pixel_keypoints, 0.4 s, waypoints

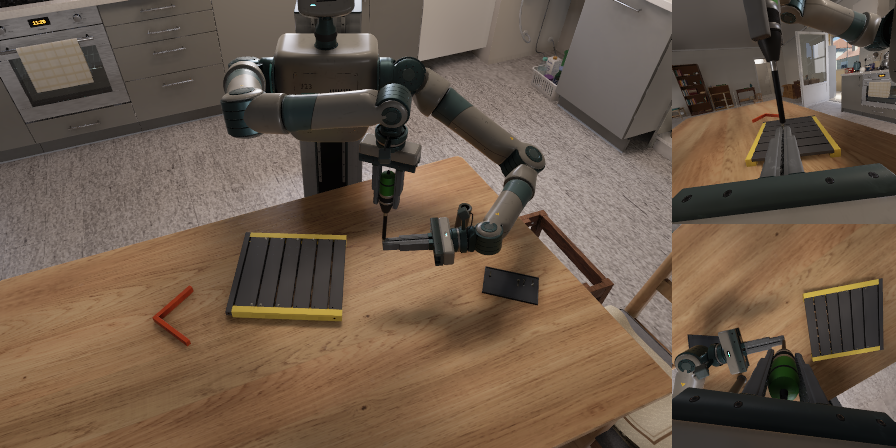R 121 -58 1185, 2 70 71, -93 -25 28, 37. L 134 53 1296, -99 7 11, 3 -71 70, 2. Base. Camera 1114, -2 -70 -71

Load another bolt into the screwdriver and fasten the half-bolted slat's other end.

R552403499558466501540459498 L596520495549522493550528497 B500500500
